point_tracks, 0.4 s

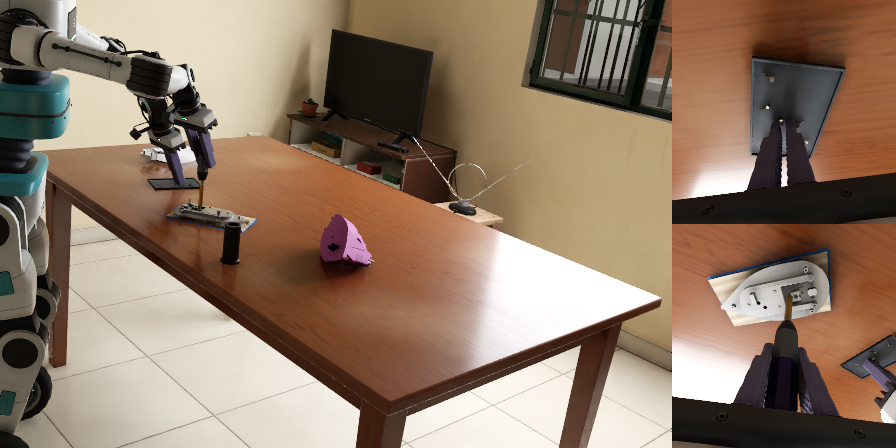R -350 -170 2138, 15 74 65, -82 -28 50, 29. L -478 -136 2426, 16 82 55, -68 -31 67, 7. Base. Camera 726, 12 -94 -32
0: (193.1, 122.8, 2.060)
1: (211.6, 161.9, 2.125)
2: (198.2, 157.5, 2.150)
10: (167.3, 144.3, 2.359)
11: (176.0, 177.3, 2.434)
12: (180.8, 179.8, 2.417)
base: (0.000, 0.000, 0.000)

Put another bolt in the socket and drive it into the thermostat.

0: (193.1, 122.6, 2.059)
1: (210.3, 161.1, 2.128)
2: (199.7, 157.6, 2.148)
10: (166.9, 144.0, 2.357)
11: (175.3, 177.0, 2.433)
12: (180.4, 179.6, 2.414)
